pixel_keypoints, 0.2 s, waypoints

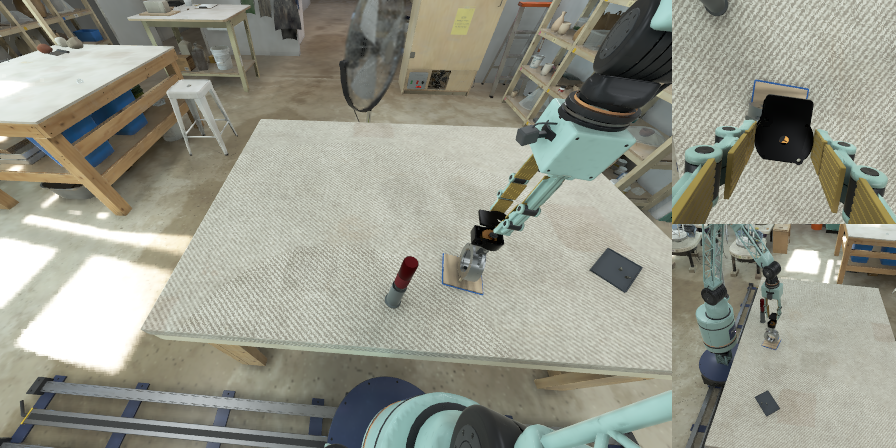R 400 -21 558, -1 62 79, 27 -76 59, 61. Base. Head 12 50. Camera 686, 0 -64 -77

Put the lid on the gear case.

R698440527668513524664481514 B500500500
